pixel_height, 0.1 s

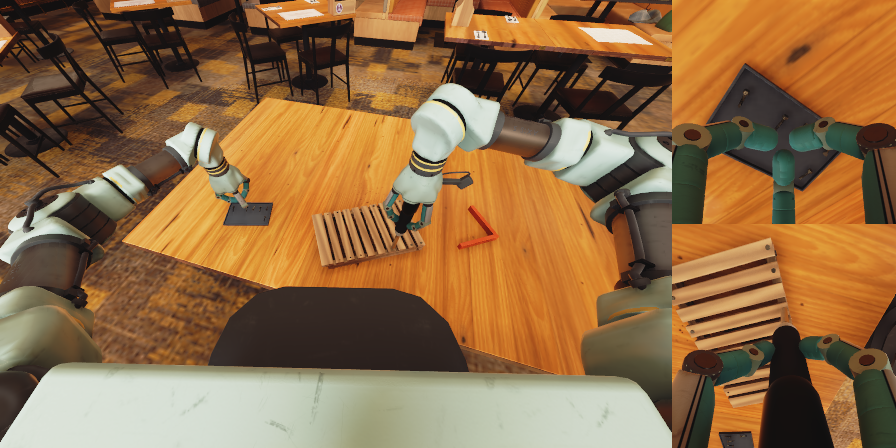R 161 419 321, -1 100 -1, -52 -2 -85, 22, tips 0 -17 146, 20 11 146, -16 8 147. L -310 554 494, 5 99 12, 39 -13 91, 12, tips 0 14 132, 12 -7 133, -12 -7 133. Base. Camera 600, 0 81 58, 100 0 0

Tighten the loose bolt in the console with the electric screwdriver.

R402217179500500500485t501518490i473485483m527488483 L241200046500500500501t500500500i500500500m500500500 B500500500
